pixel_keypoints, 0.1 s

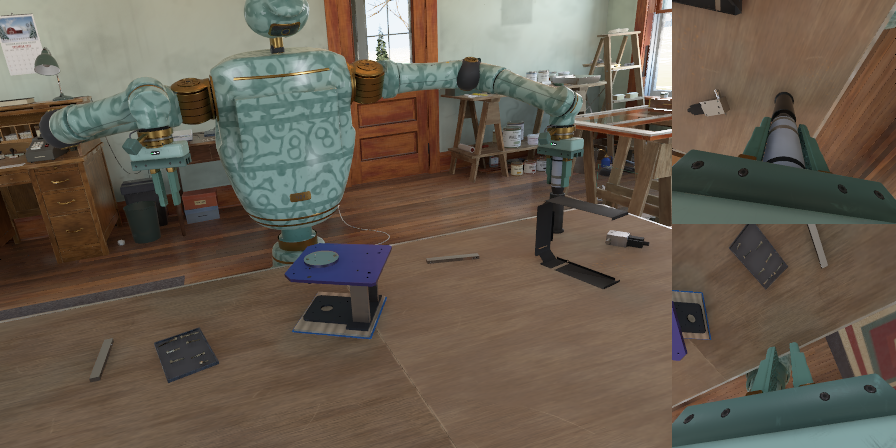R -358 -53 1022, 9 94 34, -100 9 2, 18. L 613 -119 1308, 9 94 33, -43 -26 86, 36. Base. Camera 537, -9 -94 -34

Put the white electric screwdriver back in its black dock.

R322380500 L722370500712432497726436504 B500500500
